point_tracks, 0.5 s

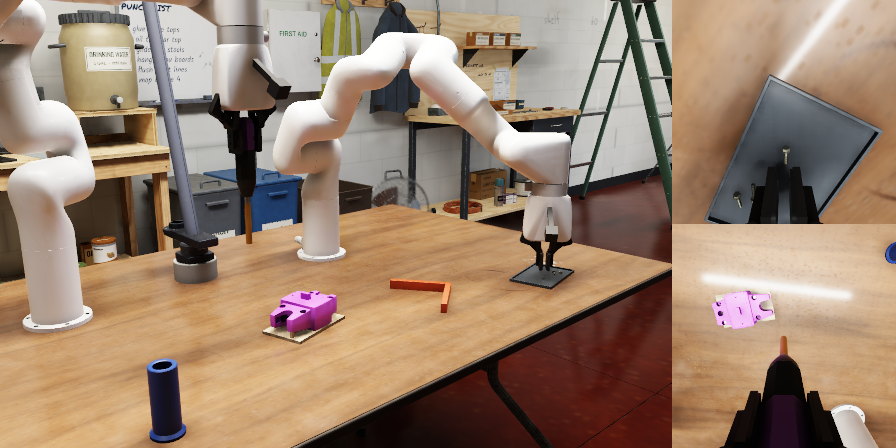R -153 -145 1060, 1 97 24, -70 18 -69, 32. L 472 79 1431, 1 97 24, -98 -4 21, 8. Camera 472, -2 -97 -24
0: (240.7, 63.0, 1.032)
1: (256.1, 135.6, 1.078)
2: (231.3, 138.1, 1.042)
10: (547.1, 205.9, 1.402)
11: (537.0, 257.3, 1.434)
12: (550.0, 258.0, 1.428)

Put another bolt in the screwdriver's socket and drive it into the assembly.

0: (240.6, 62.3, 1.031)
1: (248.6, 135.6, 1.067)
2: (239.0, 136.6, 1.053)
10: (546.4, 212.2, 1.405)
11: (536.2, 263.3, 1.438)
12: (549.5, 264.0, 1.431)
